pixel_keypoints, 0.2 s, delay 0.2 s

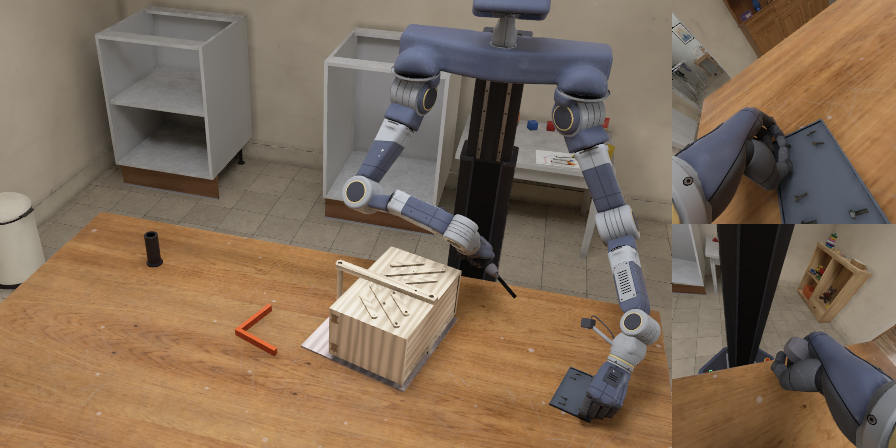R 358 110 1972, -15 67 73, 81 -33 48, 0, tips 35 64 103, 20 38 67, 5 37 67, -9 33 63, -22 31 61. L 565 435 1636, -24 82 52, 51 -35 78, 0, tips 18 -39 105, 20 -52 107, 7 -44 64, -10 -42 57, -22 -41 52. Base. Camera 1230, 2 -85 -53

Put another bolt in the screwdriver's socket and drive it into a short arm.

R644511493628557493634553493t499500500i501507491m500507492r499510490l500511486 L766716501743766502741773503t501497499i500503498m500500500r500500500l500500500 B500500500
